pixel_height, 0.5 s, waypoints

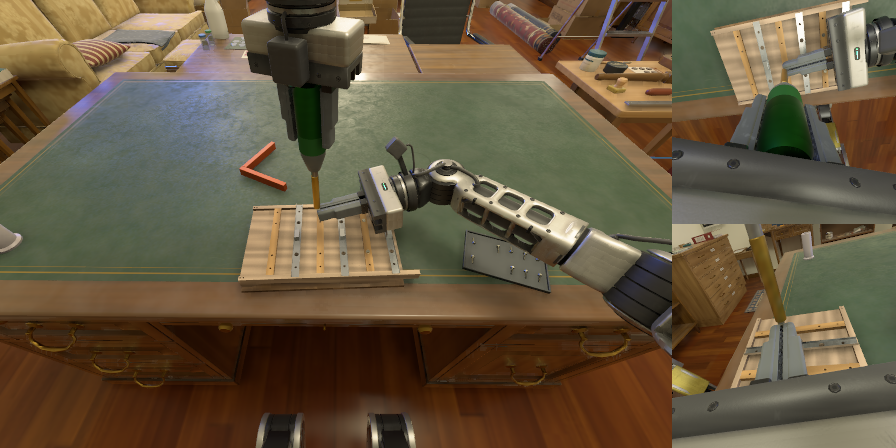R -20 352 323, -97 17 -17, -17 0 99, 2. L -32 199 320, 0 100 0, 93 0 -36, 38. Base. Head 0 50. Camera 456, 0 77 64, 100 0 0

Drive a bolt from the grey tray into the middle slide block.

R323210105500500500498 L309133255500544500462
